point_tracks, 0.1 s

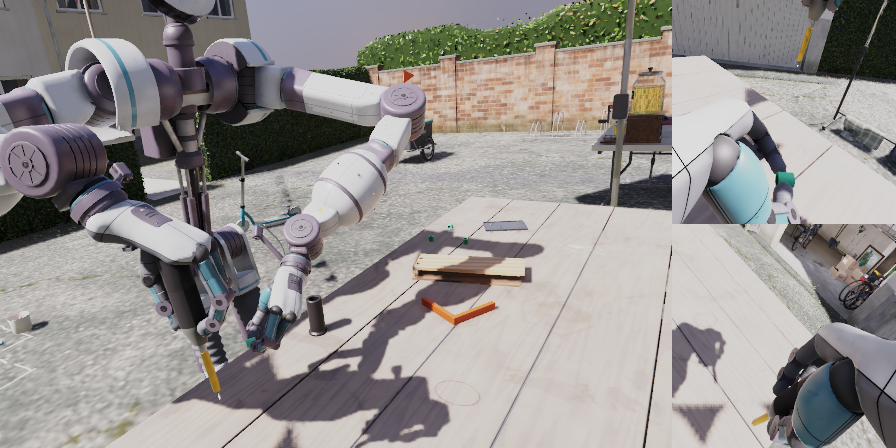R -188 122 579, 11 95 30, 97 -4 -25, 25, tips 23 35 153, 34 79 153, 9 82 153. L -160 238 856, -53 85 2, -37 -25 90, 5, tips 25 -39 133, 27 -72 136, 9 -55 81. Base. Camera 1352, -11 -95 -31
0: (170.9, 230.2, 0.542)
1: (176.5, 316.1, 0.584)
2: (206.9, 316.6, 0.573)
3: (0.023, 0.035, 0.153)
4: (0.034, 0.079, 0.153)
5: (0.009, 0.082, 0.153)
10: (284.9, 293.3, 0.854)
11: (251.1, 342.6, 0.867)
12: (253.6, 348.9, 0.845)
13: (0.025, -0.039, 0.133)
14: (0.027, -0.072, 0.136)
15: (0.009, -0.055, 0.081)
base: (0.000, 0.000, 0.000)

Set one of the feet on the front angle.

0: (170.7, 229.1, 0.542)
1: (181.3, 315.2, 0.582)
2: (201.6, 315.6, 0.575)
3: (0.024, 0.062, 0.144)
4: (0.032, 0.069, 0.150)
5: (0.008, 0.070, 0.148)
10: (284.7, 292.8, 0.838)
11: (252.9, 344.4, 0.852)
12: (254.9, 349.6, 0.834)
13: (0.024, -0.042, 0.132)
14: (0.027, -0.069, 0.134)
15: (0.009, -0.055, 0.082)
